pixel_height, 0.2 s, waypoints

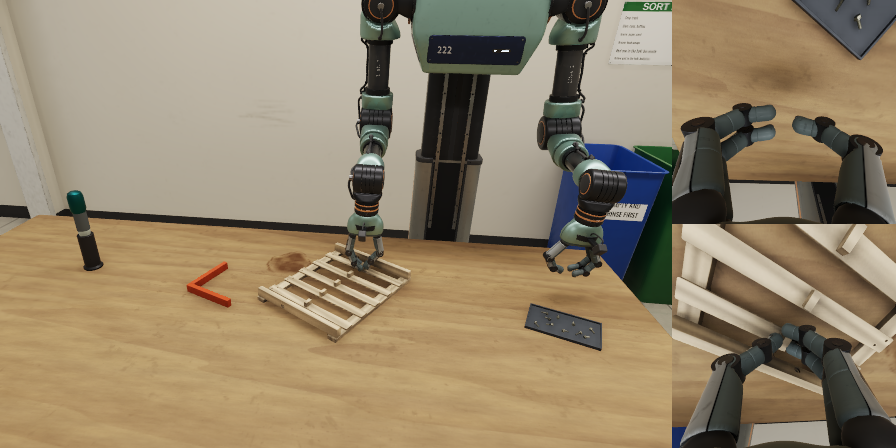R 77 574 971, -2 100 0, -99 -2 12, 0, tips 0 -10 145, 12 6 146, -12 9 147. L 564 548 889, -6 99 9, -100 -6 1, 16, tips 0 17 130, 12 -16 131, -12 -16 130. Base. Camera 605, 0 43 90, 100 -1 0

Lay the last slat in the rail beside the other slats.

R362262030500500501509t500494500i500506500m500505500 L564272057501501499501t500500500i500499500m500500500 B500501500
